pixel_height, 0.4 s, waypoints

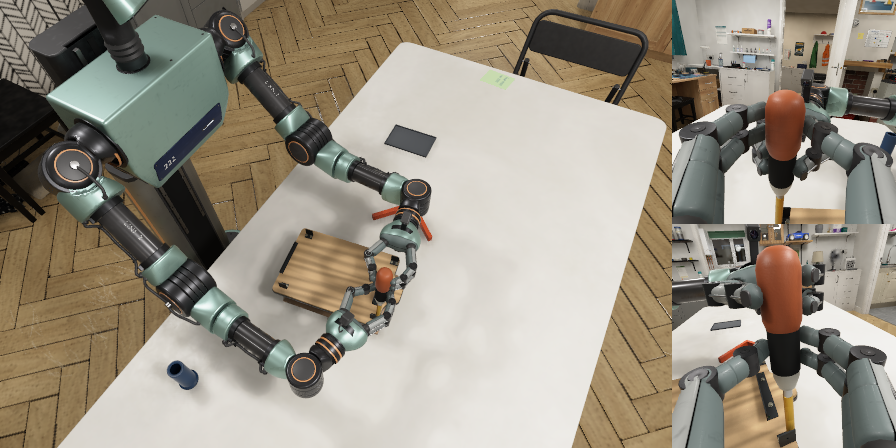R 50 881 408, 66 5 75, 75 0 -66, 22, tips 0 -20 144, 12 20 146, -12 20 147. L 58 834 418, -37 -6 -93, -93 -2 37, 27, tips 0 23 145, 12 -21 146, -12 -21 146. Base. Camera 1088, -4 83 56, 100 5 0

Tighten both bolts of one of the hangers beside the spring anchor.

R379293206500500500485t500531483i500472487m500472488 L384278253500500500485t500468484i500526489m500526490 B500500500
